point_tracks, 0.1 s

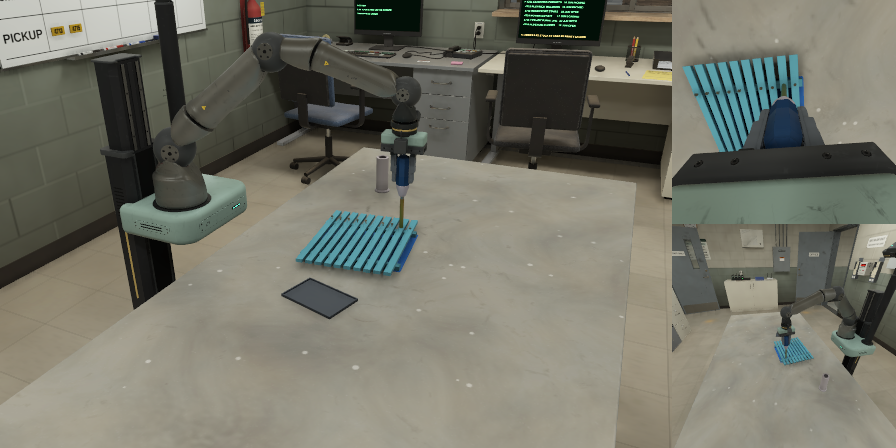R 175 -123 1572, 1 91 42, 94 13 -31, 33. Base. Camera 725, -2 -91 -42
0: (403.3, 131.8, 1.521)
1: (391.9, 175.2, 1.580)
2: (411.8, 177.3, 1.564)
base: (0.000, 0.000, 0.000)

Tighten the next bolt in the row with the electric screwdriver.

0: (403.4, 133.1, 1.522)
1: (393.9, 176.5, 1.580)
2: (409.7, 178.2, 1.567)
